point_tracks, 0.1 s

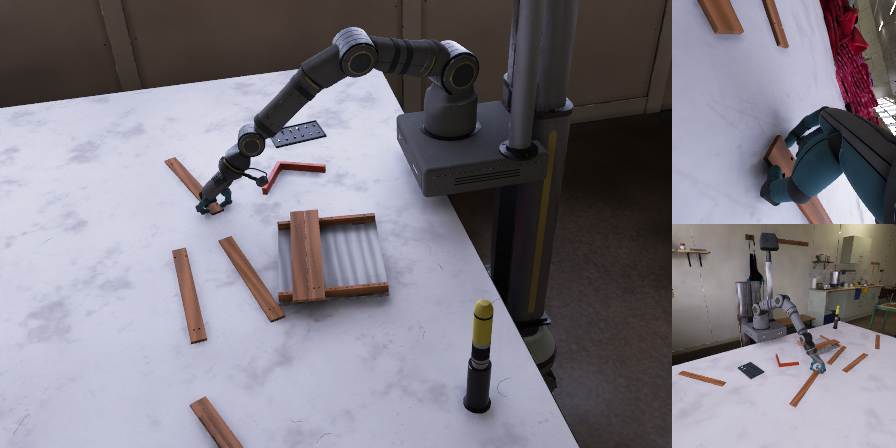R -300 -34 1836, -10 61 78, -85 35 -39, 17, tips 14 18 91, 14 58 92, 6 37 53. Base. Camera 1802, -6 -80 -59
0: (212.3, 176.9, 1.742)
1: (220.3, 206.5, 1.843)
2: (206.7, 211.6, 1.829)
3: (0.014, 0.018, 0.091)
4: (0.014, 0.058, 0.092)
5: (0.006, 0.037, 0.053)
base: (0.000, 0.000, 0.000)

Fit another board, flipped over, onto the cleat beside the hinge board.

0: (225.8, 181.6, 1.721)
1: (230.6, 212.3, 1.819)
2: (222.5, 215.5, 1.810)
3: (0.016, 0.030, 0.086)
4: (0.016, 0.045, 0.086)
